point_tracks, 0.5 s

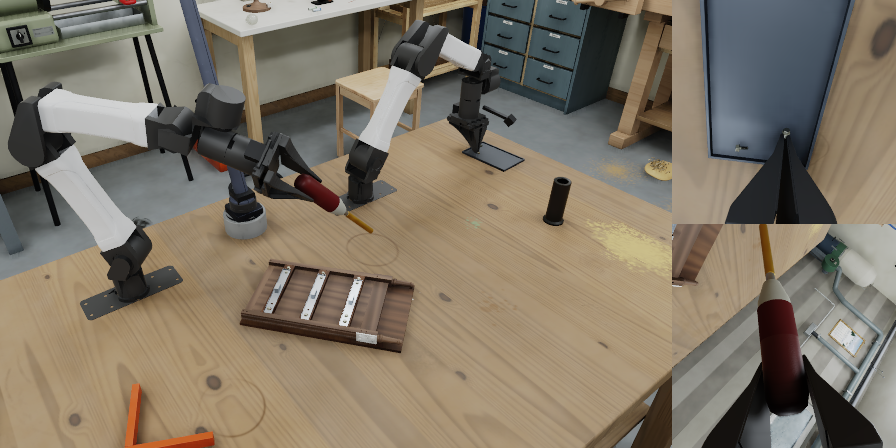R -43 -61 982, 93 38 -2, 37 -90 21, 35. L 406 -216 1630, 3 82 57, -80 36 -48, 2. Camera 782, -2 -82 -58
0: (246.8, 161.9, 0.984)
1: (304.4, 201.8, 0.976)
2: (316.4, 173.8, 0.988)
10: (480.5, 109.2, 1.562)
11: (472.9, 149.2, 1.625)
12: (478.1, 147.0, 1.635)

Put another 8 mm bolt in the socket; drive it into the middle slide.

0: (246.2, 163.4, 0.986)
1: (303.6, 203.0, 0.980)
2: (314.9, 177.8, 0.991)
10: (480.5, 109.2, 1.562)
11: (473.2, 149.1, 1.625)
12: (477.9, 147.1, 1.635)
